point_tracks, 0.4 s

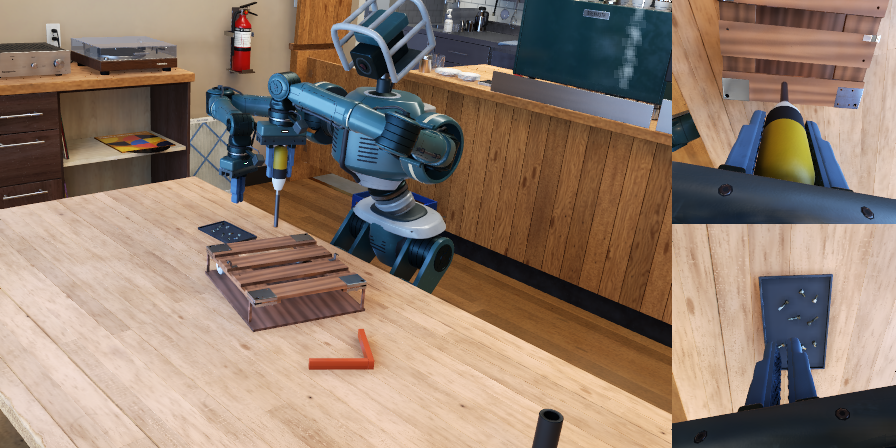R -275 -73 2052, -9 93 36, -54 26 -80, 8. L -137 -126 1777, -9 93 36, -93 5 -36, 35. Base. Camera 803, 8 -93 -36
0: (238.3, 155.4, 2.009)
1: (239.6, 195.7, 2.064)
2: (233.1, 198.0, 2.041)
10: (281.3, 122.1, 1.734)
11: (267.0, 171.0, 1.767)
12: (289.1, 170.5, 1.787)
base: (0.000, 0.000, 0.000)

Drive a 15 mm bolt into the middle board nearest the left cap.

0: (240.8, 164.8, 2.017)
1: (244.0, 205.8, 2.064)
2: (233.7, 206.0, 2.055)
10: (281.4, 121.6, 1.733)
11: (274.2, 170.3, 1.773)
12: (282.1, 170.1, 1.780)
